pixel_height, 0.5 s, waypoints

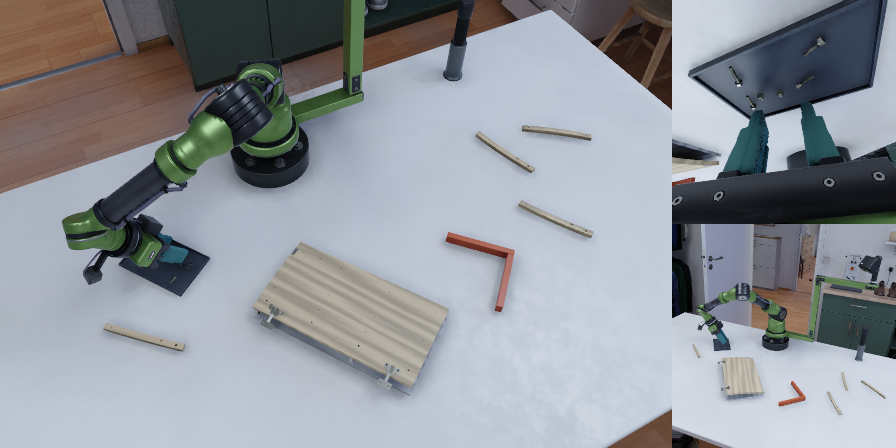R -315 926 615, 35 85 40, -76 0 65, 35. Camera 967, 0 81 59, 100 0 0

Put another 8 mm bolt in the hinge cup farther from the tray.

R171248041500500500493
